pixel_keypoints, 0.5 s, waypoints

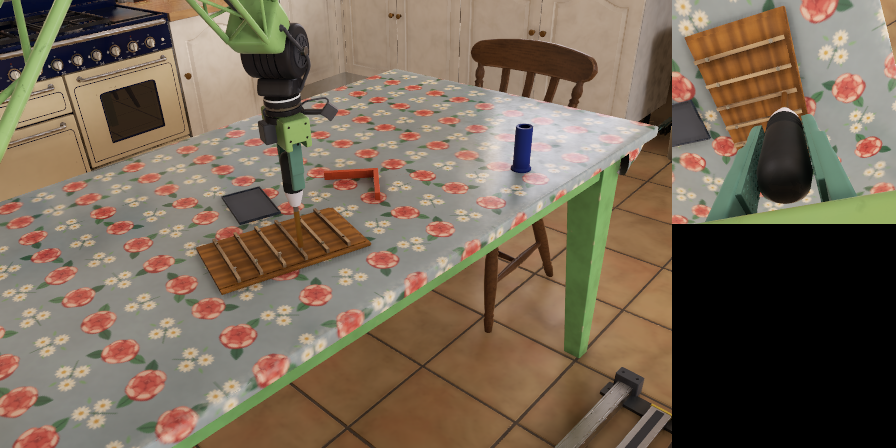R -77 -73 1086, 9 86 51, 44 42 -79, 36. Base. Camera 633, -7 -86 -50

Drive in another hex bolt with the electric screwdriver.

R450355505456443492460449518 B500500500
